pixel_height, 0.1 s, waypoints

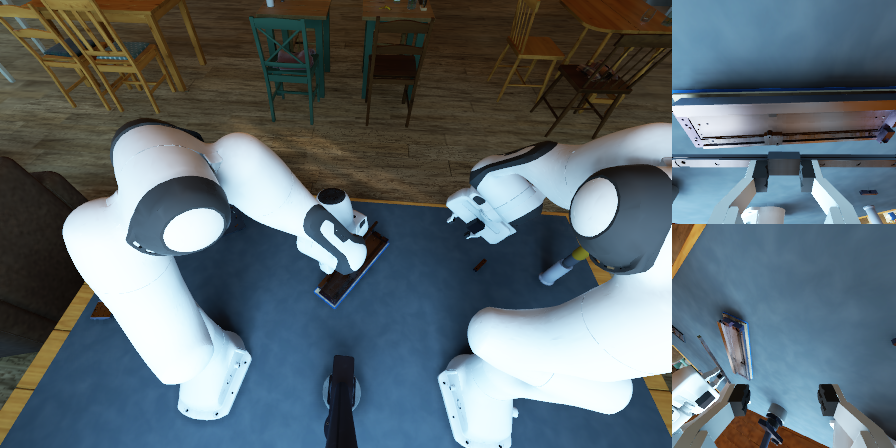R 395 745 527, -48 88 4, 77 45 -45, 60. L 36 805 461, 16 99 -3, 62 -8 78, 26. Camera 904, 0 81 59, 100 0 0

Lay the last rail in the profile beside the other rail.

R468235139492515481500 L346260076503501516474
